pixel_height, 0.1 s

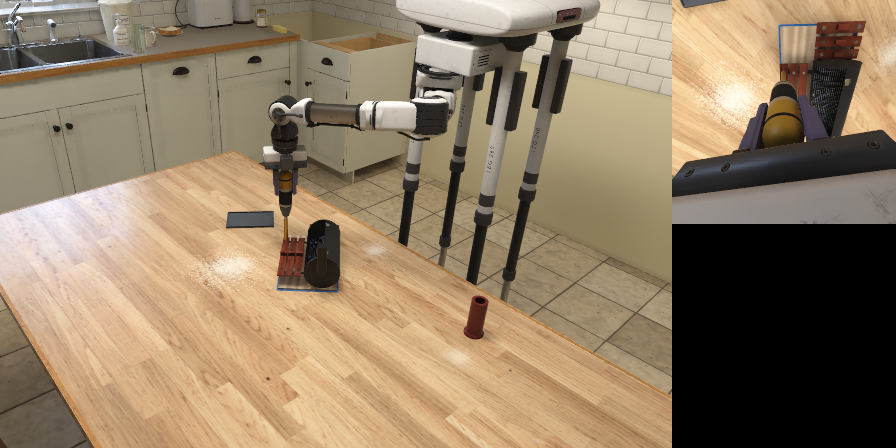R -113 688 1376, 0 100 0, 98 0 20, 36. Base. Camera 891, 2 50 87, 100 -4 0

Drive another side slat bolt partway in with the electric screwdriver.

R284189201500500500464 B500500500
